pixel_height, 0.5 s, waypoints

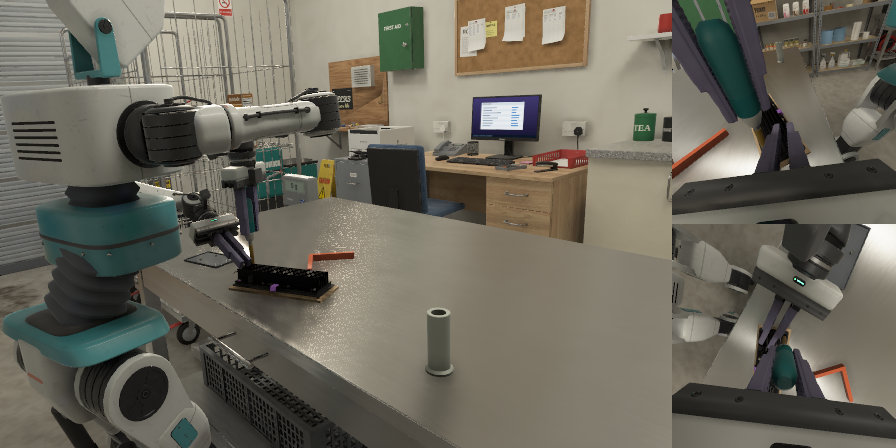R -244 328 1296, 0 100 0, 44 0 90, 30. L -263 404 1262, 61 46 -64, -73 0 -69, 12. Base. Camera 472, -1 25 97, 100 6 0

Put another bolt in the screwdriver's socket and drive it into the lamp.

R248223157500500500470 L242262063500500501500 B500500500
